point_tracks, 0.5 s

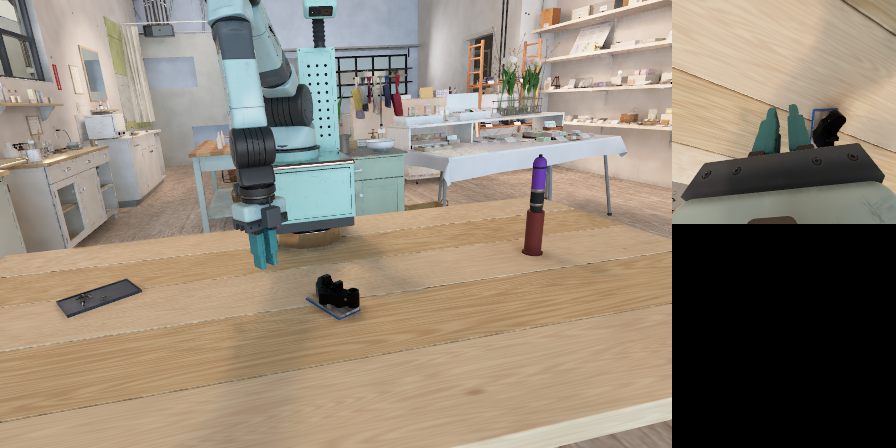R -140 72 805, 6 95 30, 70 -25 67, 16. Camera 392, -6 -95 -29
0: (257.8, 200.7, 0.769)
1: (257.1, 262.0, 0.793)
2: (271.9, 256.3, 0.817)

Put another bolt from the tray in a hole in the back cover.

0: (199.9, 201.2, 0.785)
1: (201.6, 261.4, 0.807)
2: (216.3, 255.4, 0.835)
